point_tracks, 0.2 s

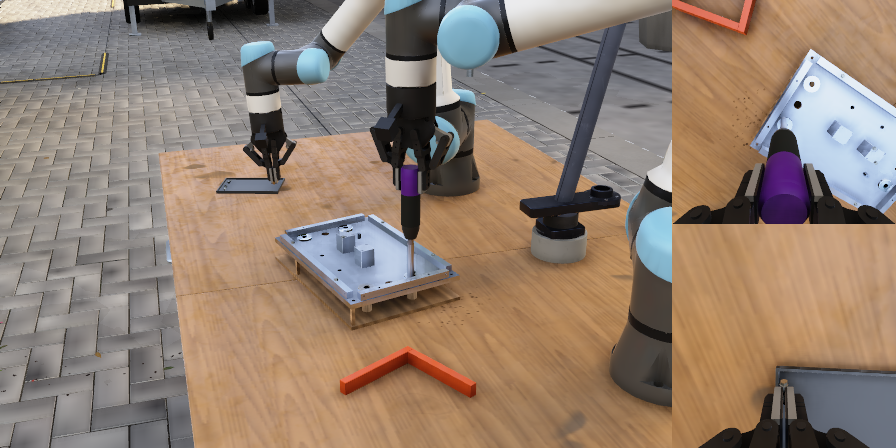R -146 -121 1856, 10 93 35, -99 6 12, 2. L 118 -75 1246, 4 92 40, -86 -17 49, 31. Camera 1393, -4 -93 -38
0: (265.7, 121.1, 1.814)
1: (277.1, 170.9, 1.855)
2: (268.1, 171.6, 1.858)
10: (410.2, 100.1, 1.198)
11: (395.8, 172.6, 1.259)
12: (425.2, 177.3, 1.234)

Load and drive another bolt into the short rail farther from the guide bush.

0: (270.0, 119.5, 1.790)
1: (286.9, 169.4, 1.822)
2: (278.4, 171.3, 1.823)
10: (410.0, 101.4, 1.199)
11: (404.6, 175.2, 1.252)
12: (416.1, 177.0, 1.242)
